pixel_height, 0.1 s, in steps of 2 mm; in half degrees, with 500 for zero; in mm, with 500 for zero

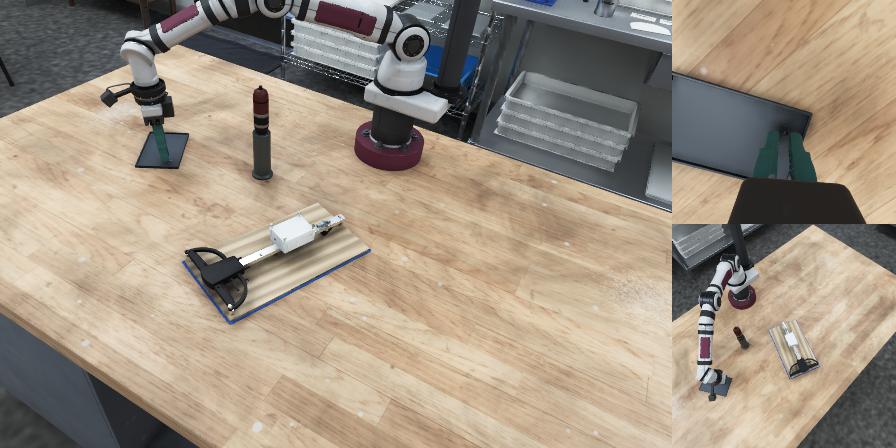R -341 662 970, 5 100 1, 25 0 -97, 10. Camera 1448, 5 66 75, 100 -8 0

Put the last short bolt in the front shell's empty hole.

R163154391500500500501
